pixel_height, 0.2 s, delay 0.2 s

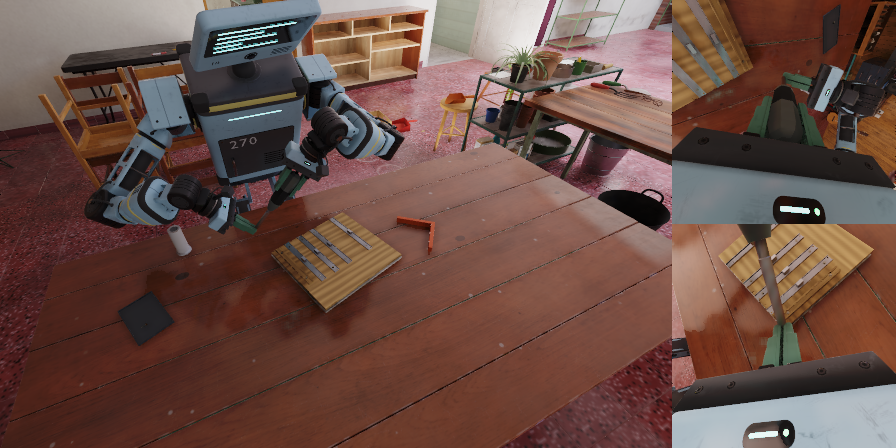R -267 629 704, 67 73 10, 16 0 -99, 2. L -151 497 717, -61 79 -10, -78 -62 -13, 34. Base. Camera 766, -2 66 75, 100 3 0

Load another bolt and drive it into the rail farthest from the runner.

R250228135500500498498 L284188268500500500466 B500500500
